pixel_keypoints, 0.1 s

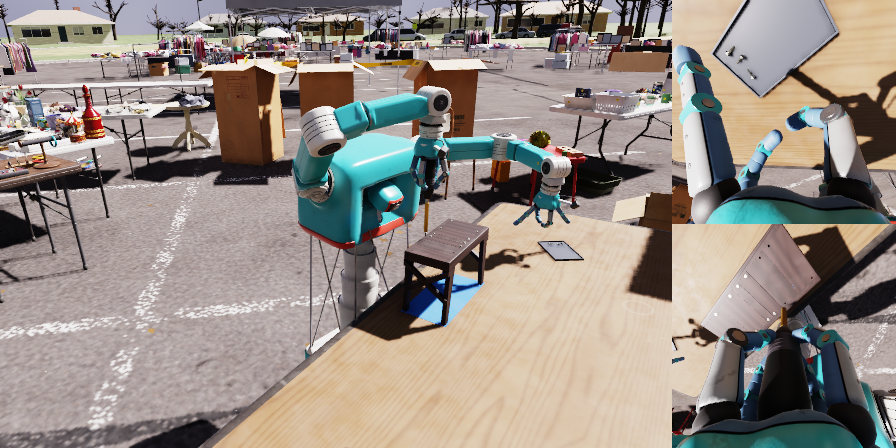R 243 -106 1229, 2 92 38, -81 -21 54, 28, tips 0 -21 122, 21 0 123, 0 21 122, -20 0 122. L 711 3 1614, -1 87 49, 7 49 -87, 10, tips 0 12 111, 94 0 111, 0 -12 111, -92 0 112. Base. Camera 722, -2 -93 -38

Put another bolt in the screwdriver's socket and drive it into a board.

R592374501595442505584440498t501523487i466498477m504468479r530499481 L715462512711512511707503516t500500500i503500497m500500500r496500496
